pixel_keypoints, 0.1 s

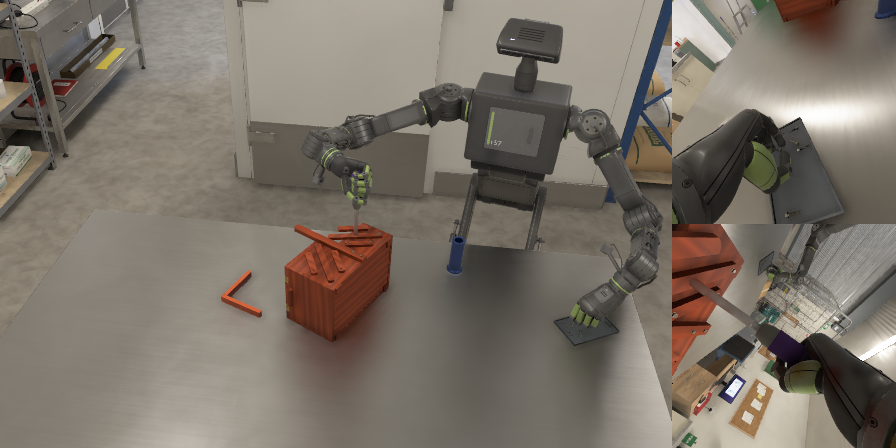R 60 -60 1708, 7 71 -70, 99 4 15, 0, tips 35 64 102, 20 37 69, 6 36 69, -9 32 64, -21 38 55. L 674 266 1839, -6 74 67, 92 -23 33, 0, tips 17 -36 107, 19 -58 107, 6 -44 74, -10 -40 66, -21 -39 60. Base. Camera 2090, 1 -80 -60

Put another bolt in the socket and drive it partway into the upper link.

R518419502519465502526466502t498503498i501508489m500509491r499511489l501501501 L758600500746643499742645501t500500500i500500500m500500500r500500500l500500500 B500500500
